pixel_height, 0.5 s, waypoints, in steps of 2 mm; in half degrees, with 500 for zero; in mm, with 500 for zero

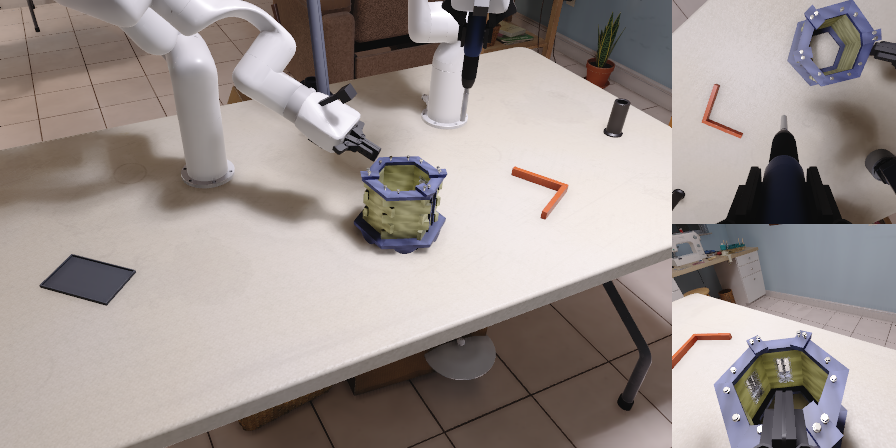R 63 634 1053, 83 37 -41, -48 12 -87, 0. L 260 427 1126, 0 100 1, -98 0 19, 34. Camera 1572, 0 62 79, 100 0 0

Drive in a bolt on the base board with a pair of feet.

R367148469500500500501 L434042573500515501466
